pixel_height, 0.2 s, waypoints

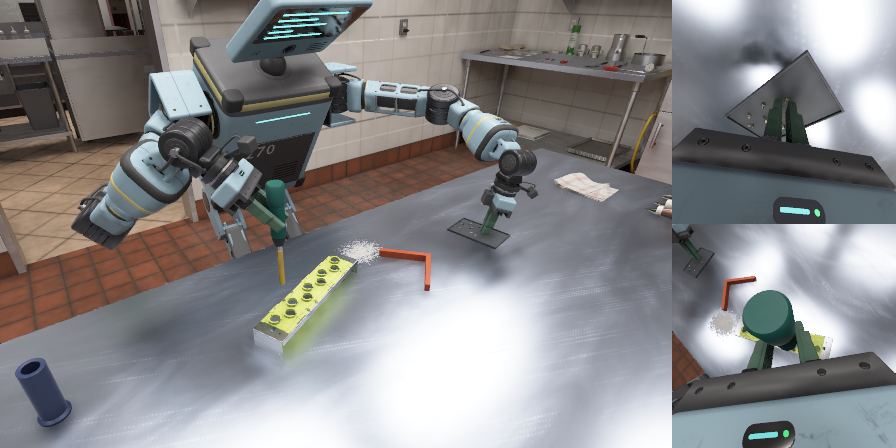R -106 364 654, 71 70 -4, -6 0 -100, 29. L 431 585 998, -21 98 2, -11 0 -99, 7. Base. Camera 601, 0 49 87, 100 0 0

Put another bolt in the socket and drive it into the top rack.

R278219238500500500471 L485228016500500500502
